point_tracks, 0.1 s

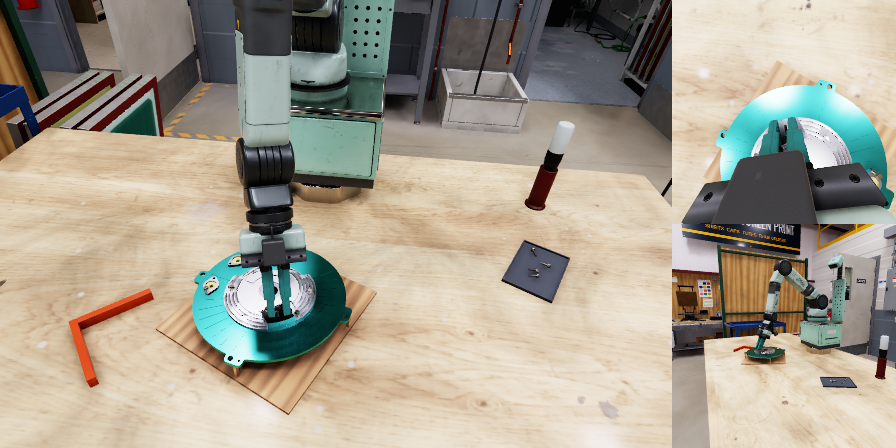R -89 127 664, 6 98 20, -98 10 -17, 12. Camera 600, 3 -78 -62
0: (270.3, 229.6, 0.640)
1: (287.9, 303.7, 0.667)
2: (267.1, 306.4, 0.661)

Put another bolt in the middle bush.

0: (269.0, 226.9, 0.661)
1: (287.0, 302.4, 0.667)
2: (266.2, 305.1, 0.662)
